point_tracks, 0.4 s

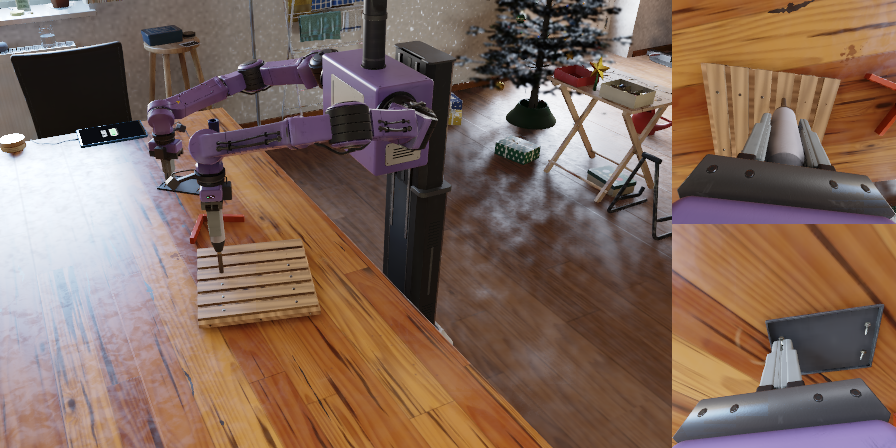R -537 -157 2116, 0 86 52, 97 12 -20, 2. L -291 6 1583, -1 86 52, -12 -52 85, 37. Base. Camera 987, 0 -86 -52
0: (163.8, 140.4, 2.054)
1: (165.8, 174.2, 2.118)
2: (172.0, 174.9, 2.114)
10: (210.1, 181.3, 1.521)
11: (215.0, 219.4, 1.607)
12: (214.1, 231.6, 1.559)
base: (0.000, 0.000, 0.000)

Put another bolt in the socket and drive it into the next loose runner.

0: (163.5, 140.6, 2.054)
1: (165.9, 174.4, 2.118)
2: (171.6, 175.1, 2.114)
10: (210.2, 183.0, 1.523)
11: (215.3, 221.9, 1.605)
12: (214.5, 232.1, 1.565)
